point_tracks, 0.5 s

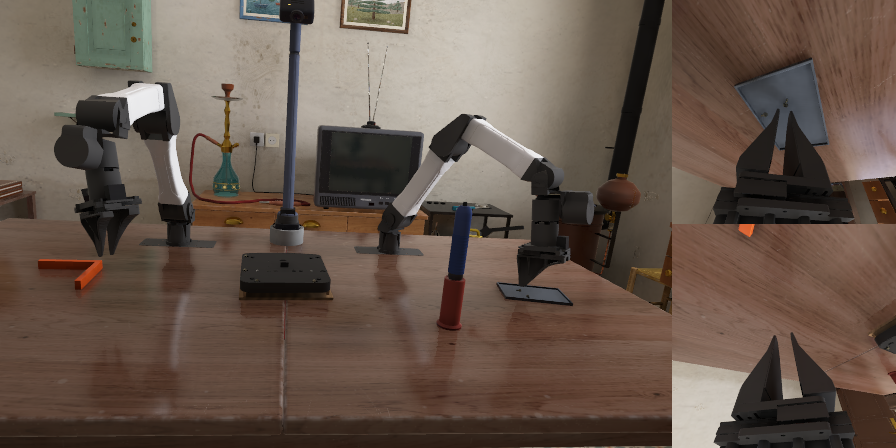R -437 49 887, 14 99 3, 66 -12 74, 18. L 440 135 1103, 0 100 9, 62 -7 78, 13. Camera 386, 7 -97 -23
0: (94.3, 186.1, 0.883)
1: (94.0, 250.5, 0.873)
2: (114.7, 247.2, 0.901)
10: (523.6, 229.5, 1.092)
11: (523.9, 278.9, 1.116)
12: (519.6, 281.3, 1.090)

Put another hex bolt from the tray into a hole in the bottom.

0: (94.3, 185.9, 0.883)
1: (93.9, 250.3, 0.873)
2: (114.6, 247.1, 0.901)
10: (524.0, 234.2, 1.086)
11: (523.2, 282.9, 1.116)
12: (518.7, 285.8, 1.090)
